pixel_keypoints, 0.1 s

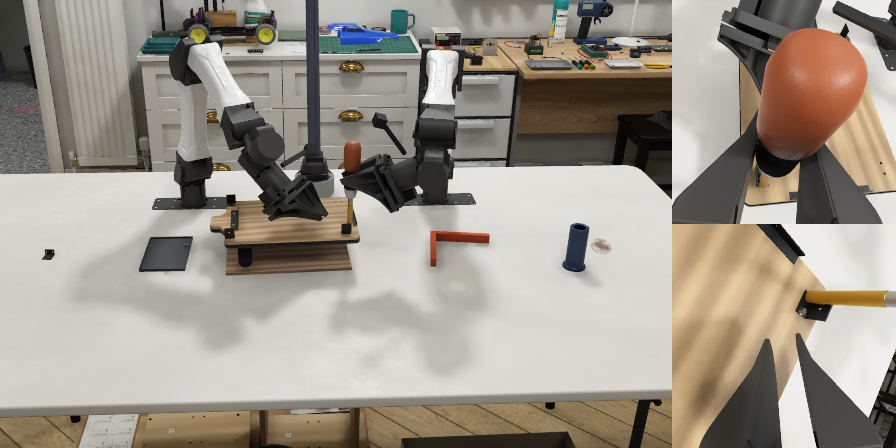R -32 -22 1664, 65 75 9, 60 -44 -67, 17. L 22 -95 1604, -89 35 29, 11 -45 89, 29. Camera 835, 0 -90 -44

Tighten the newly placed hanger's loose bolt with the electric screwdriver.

R446418500479489500489477500 L564395500511423497508435503
